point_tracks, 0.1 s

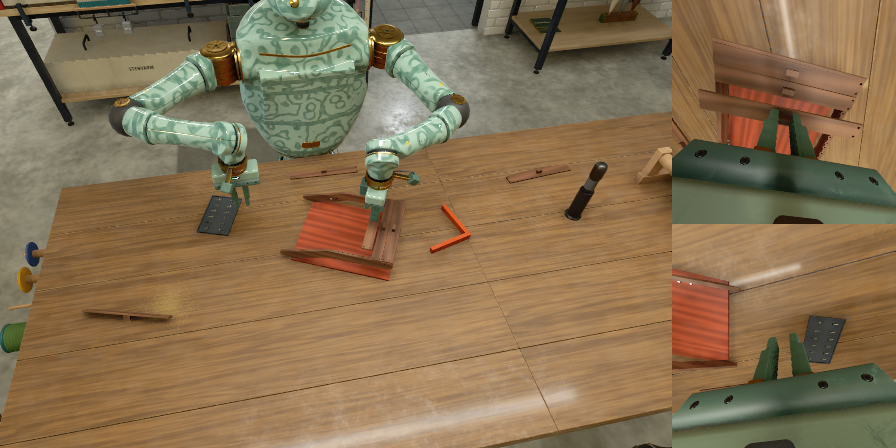R -249 -62 1233, 0 64 77, -98 14 -12, 17. L 106 -28 1250, -1 64 77, -24 74 -62, 17. Base. Camera 1068, 0 -64 -77
0: (233.4, 166.3, 1.141)
1: (247.9, 198.7, 1.235)
2: (233.9, 200.7, 1.231)
10: (378.1, 180.9, 1.158)
11: (373.2, 217.7, 1.239)
12: (375.8, 207.8, 1.261)
base: (0.000, 0.000, 0.000)

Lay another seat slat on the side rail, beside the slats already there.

0: (233.4, 166.3, 1.141)
1: (247.9, 198.8, 1.235)
2: (233.9, 200.7, 1.231)
10: (376.7, 185.3, 1.170)
11: (372.6, 219.1, 1.256)
12: (374.0, 213.7, 1.269)
